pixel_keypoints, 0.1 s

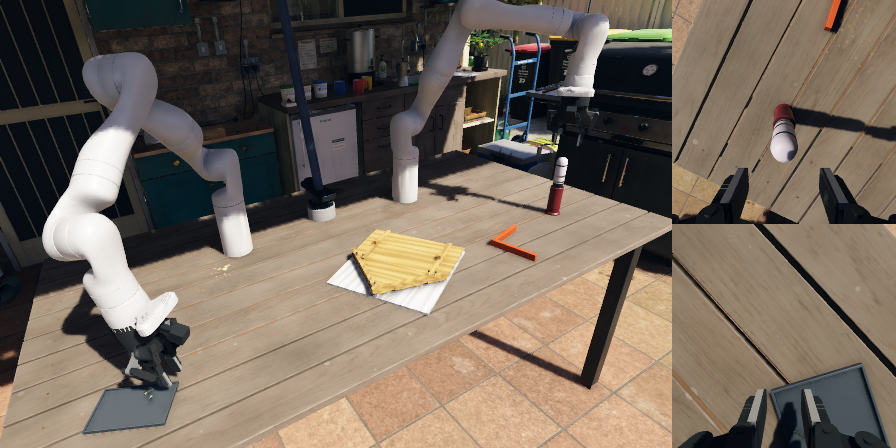R -326 281 772, 23 84 48, -24 53 -81, 28. L 716 -265 1236, 7 88 47, -85 -19 50, 56. Camera 641, -7 -88 -46

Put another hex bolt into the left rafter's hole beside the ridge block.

R291659484323715482304746481 L736312500
